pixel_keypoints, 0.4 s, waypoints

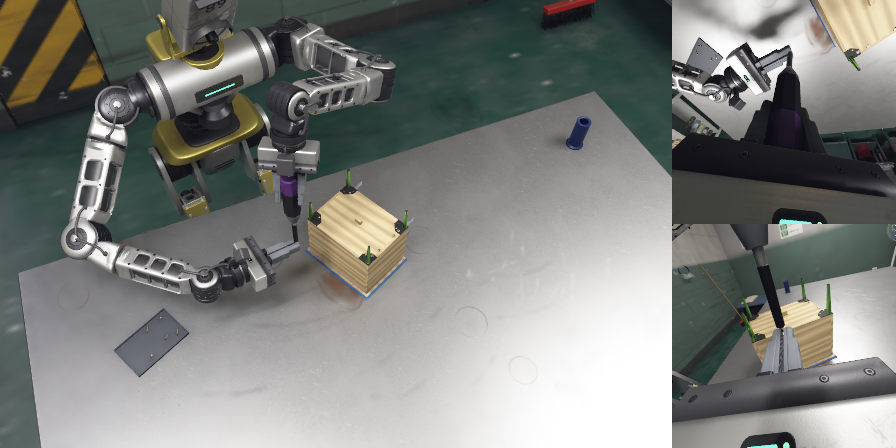R -95 49 1420, 85 -38 37, 52 70 -49, 2. L -91 -54 1270, -3 79 61, 99 9 -8, 34. Base. Camera 2148, -1 -57 -82

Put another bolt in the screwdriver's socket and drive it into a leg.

R407560494453521495459535493 L452379499464458500442455499 B500500500
